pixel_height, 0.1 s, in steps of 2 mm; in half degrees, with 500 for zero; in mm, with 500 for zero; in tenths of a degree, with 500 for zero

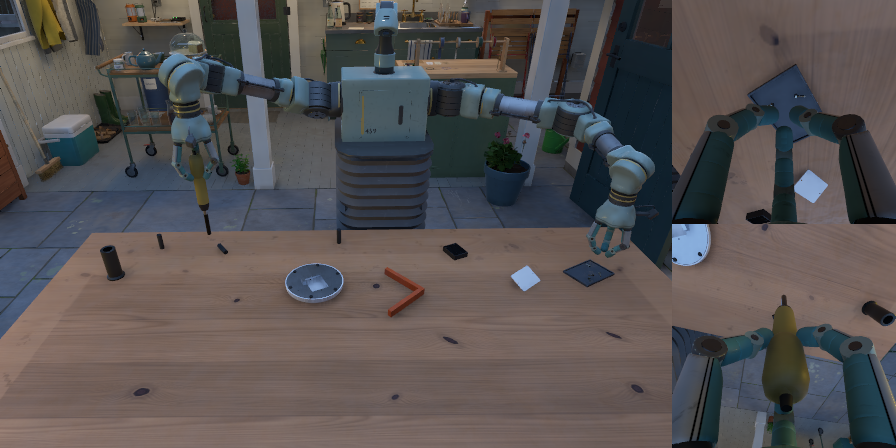R -349 473 1050, 0 100 0, -97 0 25, 25, tips 0 -20 146, 19 11 145, -17 10 145. L 723 712 1043, 0 100 0, 44 0 -90, 13, tips 0 15 147, 13 -7 146, -13 -7 146. Base. Camera 1545, -1 51 86, 100 1 0

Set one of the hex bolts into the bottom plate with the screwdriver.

R197172537500500500485t501529482i467478473m533481475 L603249417500500500501t500500500i500500500m500500500 B500500500
